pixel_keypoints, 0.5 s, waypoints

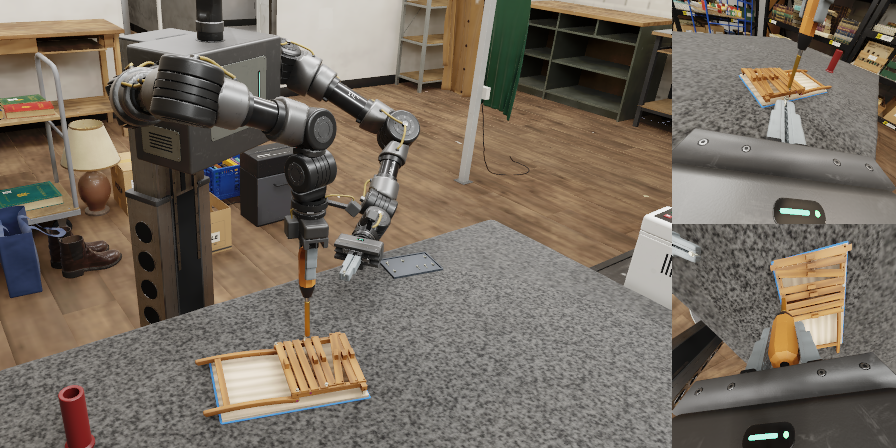R -56 88 1227, -5 90 44, 30 44 -85, 31. L 22 115 1417, -34 54 -77, -94 -19 28, 2. Base. Camera 829, 5 -90 -44

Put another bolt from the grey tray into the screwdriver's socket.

R473483500469561489472568511 L525529500502572501514576499 B500500500
